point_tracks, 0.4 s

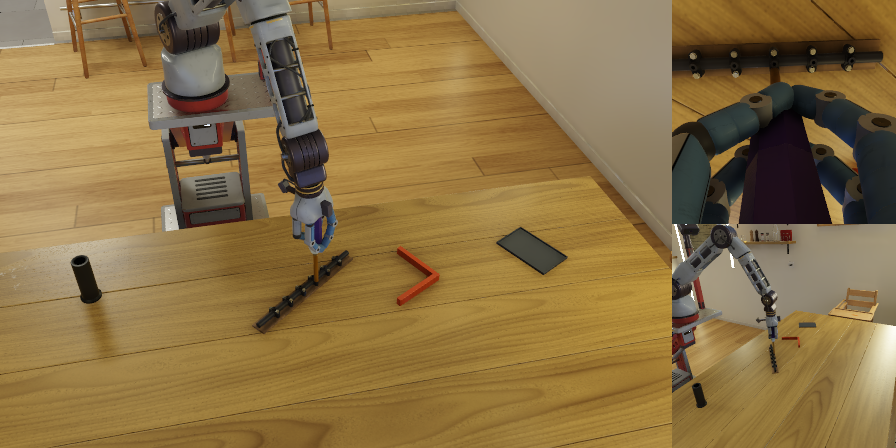R -44 40 1479, 7 74 67, 63 -55 54, 0, tips 21 0 143, 18 8 146, -18 4 143, -18 -5 145. Base. Camera 1125, 1 -76 -64
0: (310.1, 199.7, 1.398)
1: (312.3, 243.3, 1.473)
2: (318.1, 238.2, 1.484)
3: (0.021, 0.000, 0.143)
4: (0.018, 0.008, 0.146)
5: (-0.018, 0.004, 0.143)
6: (-0.018, -0.005, 0.145)
base: (0.000, 0.000, 0.000)

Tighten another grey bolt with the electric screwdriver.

0: (304.2, 203.5, 1.388)
1: (309.3, 245.1, 1.468)
2: (315.1, 239.6, 1.478)
3: (0.018, 0.018, 0.131)
4: (0.018, -0.028, 0.121)
5: (-0.018, -0.025, 0.123)
6: (-0.018, 0.029, 0.121)
